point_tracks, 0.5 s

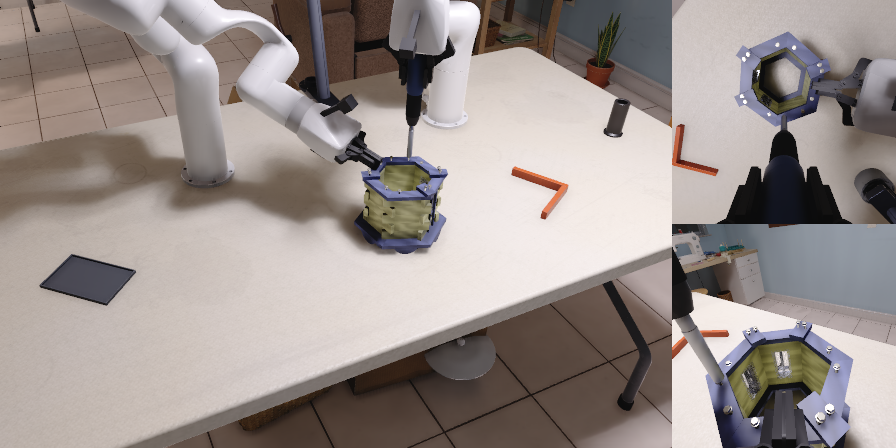R 66 -131 1234, 83 54 -11, -49 62 -61, 0. L 150 -283 1150, 0 78 62, -95 -20 25, 34. Camera 1572, 0 -79 -62
0: (318.4, 126.0, 1.247)
1: (370.5, 154.6, 1.240)
2: (365.9, 160.2, 1.228)
10: (420.8, 6.5, 1.075)
11: (401.1, 69.1, 1.157)
12: (429.5, 73.0, 1.143)

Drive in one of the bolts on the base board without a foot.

0: (317.7, 128.1, 1.251)
1: (369.2, 157.5, 1.246)
2: (364.6, 163.1, 1.233)
10: (420.8, 6.5, 1.075)
11: (410.0, 70.3, 1.152)
12: (420.7, 71.8, 1.147)
